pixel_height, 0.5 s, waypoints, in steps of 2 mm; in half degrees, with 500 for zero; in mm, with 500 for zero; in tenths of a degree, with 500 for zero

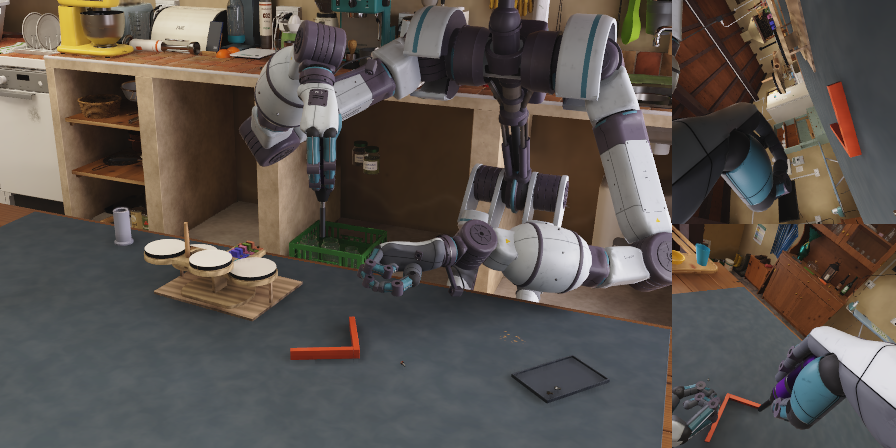R -20 449 1377, 1 100 0, -11 0 -99, 25, tips 22 36 153, 33 80 154, 9 82 154. L 82 659 1343, -43 14 -89, 89 20 -40, 0, tips 24 -51 132, 28 -65 135, 9 -54 84. Base. Camera 1547, 0 37 93, 100 0 0

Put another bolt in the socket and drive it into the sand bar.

R266163556500500500486t502527491i499490497m500484493 L377287444500500500501t500499500i500501500m500500501 B500500500
